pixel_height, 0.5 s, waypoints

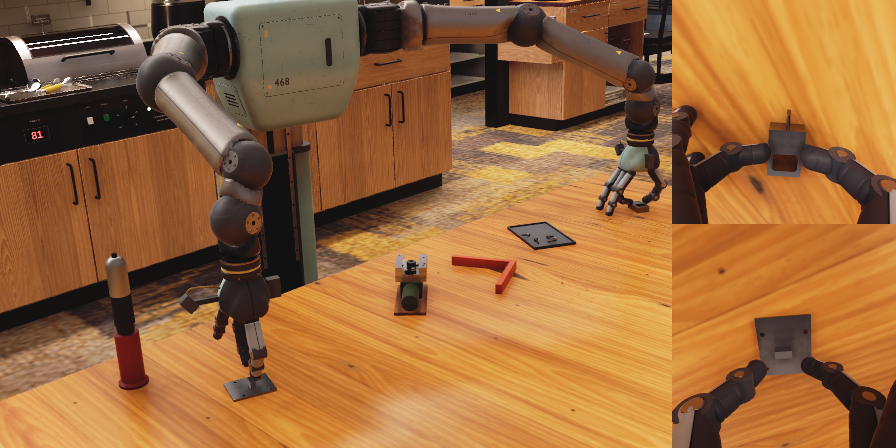R -170 615 1185, 0 100 0, -39 0 92, 30, tips 0 -25 145, 23 102 129, 0 23 147, -23 102 129. L 676 648 1943, 0 100 -1, 99 0 17, 23, tips 0 23 129, 23 -82 143, 0 -18 131, -23 -80 144. Base. Camera 660, -2 32 95, 100 6 0

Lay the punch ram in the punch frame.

R250361045500500500499t500500500i500500500m500500500r500500500 L636199024500500500485t500493497i500503501m500512495r500503501 B500500500
